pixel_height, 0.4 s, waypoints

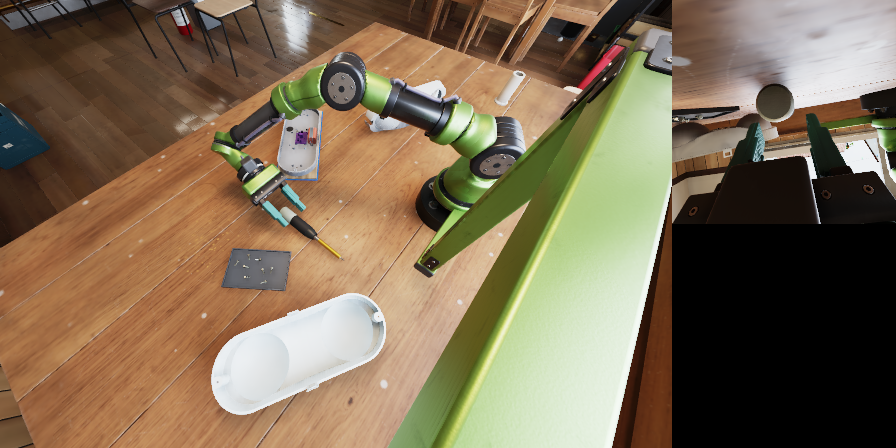R -110 482 286, 67 47 -57, 65 0 76, 50. Camera 527, 0 88 47, 100 0 0

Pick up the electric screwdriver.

R302226017
